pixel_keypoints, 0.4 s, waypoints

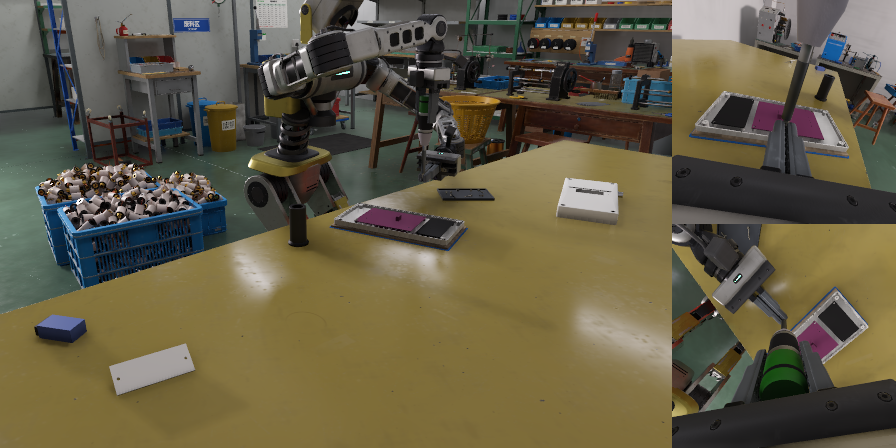R 225 -268 1353, 0 94 35, 47 31 -83, 37. L 231 -123 1418, -53 46 -71, -84 -19 50, 2. Base. Camera 490, 0 -93 -36

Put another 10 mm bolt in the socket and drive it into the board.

R591267501583339498594343504 L604403500584428498589428501
